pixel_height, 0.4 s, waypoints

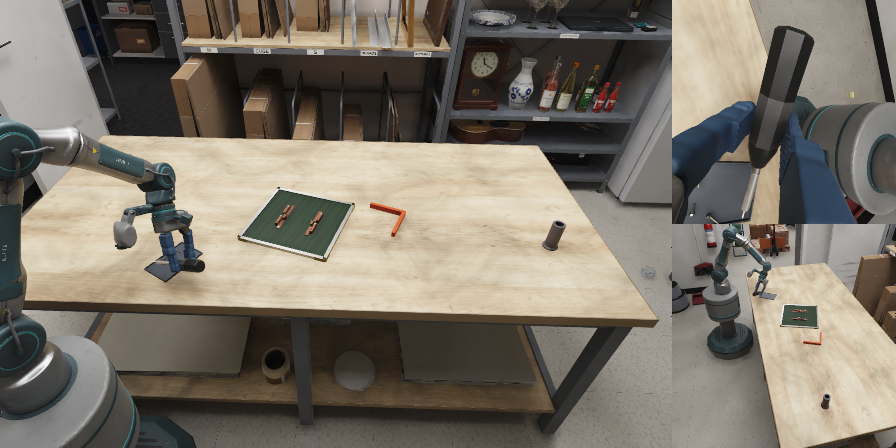R -430 829 820, 17 86 -48, -59 -30 -75, 33. Base. Camera 926, 1 63 77, 100 -1 0

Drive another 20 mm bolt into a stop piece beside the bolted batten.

R213224154485473459468 B500500500
